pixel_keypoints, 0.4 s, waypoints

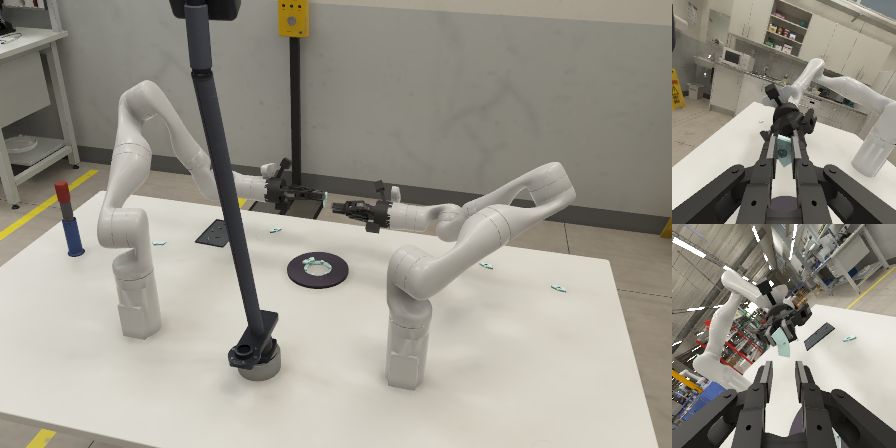R 13 -43 1731, -97 -13 20, 16 28 95, 26. L -54 -83 1747, 97 11 -20, -22 17 -96, 15. Camera 991, 2 -87 -49

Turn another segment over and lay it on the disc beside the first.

R585480492541484499547490503 L437443493475459501477456496
